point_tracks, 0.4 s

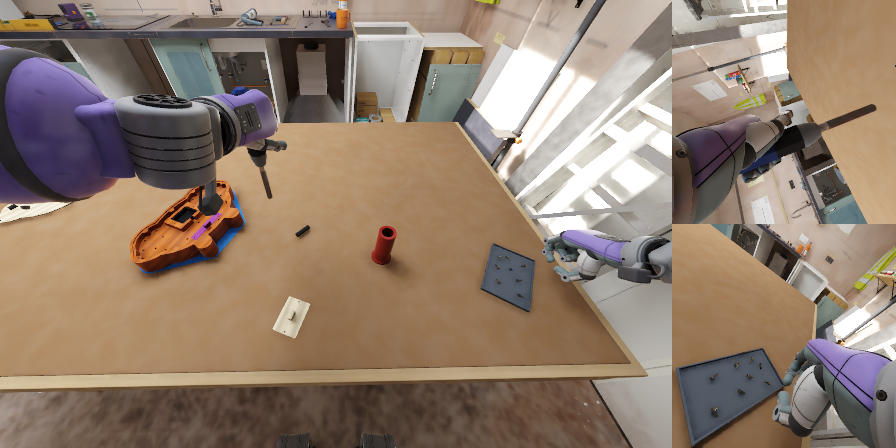R 469 93 497, 0 64 77, 1 -77 64, 3, tips 18 34 107, 19 60 107, 6 43 73, -10 40 66. L -169 -180 409, -54 -37 75, -82 42 -38, 0, tips 63 -97 79, 22 -47 87, 5 -41 80, -11 -36 71. Base. Head 0 50. Camera 1251, 0 -64 -77
0: (600.2, 232.0, 0.405)
1: (554.2, 270.5, 0.490)
2: (547.9, 261.3, 0.504)
3: (0.018, 0.034, 0.107)
4: (0.019, 0.060, 0.107)
5: (0.006, 0.043, 0.073)
6: (-0.010, 0.040, 0.066)
10: (260.0, 125.8, 0.319)
11: (234.8, 123.8, 0.405)
12: (245.8, 120.9, 0.413)
13: (0.063, -0.097, 0.079)
14: (0.022, -0.047, 0.087)
15: (0.005, -0.041, 0.080)
16: (-0.011, -0.036, 0.071)
base: (0.000, 0.000, 0.000)
head: (0.000, 0.871)

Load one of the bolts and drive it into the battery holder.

0: (597.7, 232.0, 0.409)
1: (552.3, 270.4, 0.493)
2: (546.3, 261.1, 0.508)
4: (0.018, 0.060, 0.108)
5: (0.006, 0.043, 0.074)
10: (260.1, 125.1, 0.318)
11: (234.9, 123.5, 0.405)
12: (245.9, 120.7, 0.413)
13: (0.064, -0.096, 0.080)
14: (0.022, -0.046, 0.083)
15: (0.005, -0.042, 0.076)
16: (-0.012, -0.038, 0.066)
